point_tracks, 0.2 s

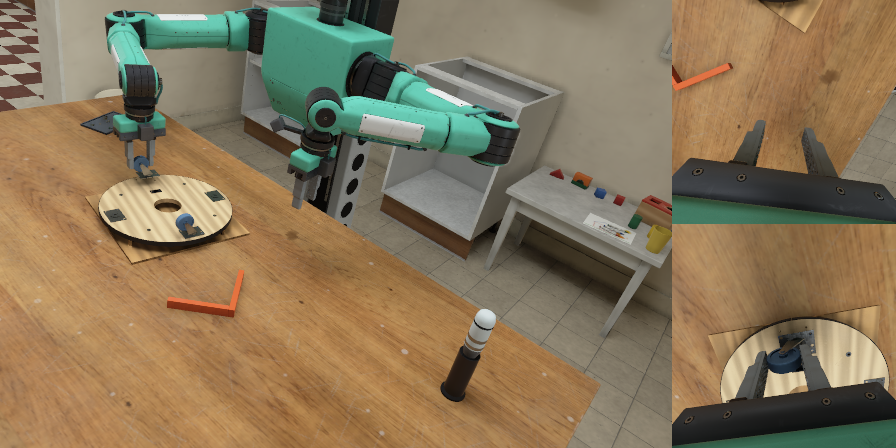R -489 -155 1340, -18 83 52, 76 -22 61, 39. L -69 -56 1166, -22 81 55, 51 -38 77, 46. Base. Camera 752, 19 -83 -52
0: (138.7, 115.7, 1.277)
1: (127.4, 162.5, 1.322)
2: (150.7, 159.1, 1.358)
10: (314.2, 148.2, 1.100)
11: (311.6, 192.0, 1.191)
12: (294.9, 202.6, 1.140)
base: (0.000, 0.000, 0.000)

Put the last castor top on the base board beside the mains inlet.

0: (138.8, 118.8, 1.282)
1: (129.3, 165.1, 1.329)
2: (148.6, 162.3, 1.359)
10: (317.2, 147.8, 1.102)
11: (315.1, 192.7, 1.191)
12: (298.9, 203.0, 1.139)
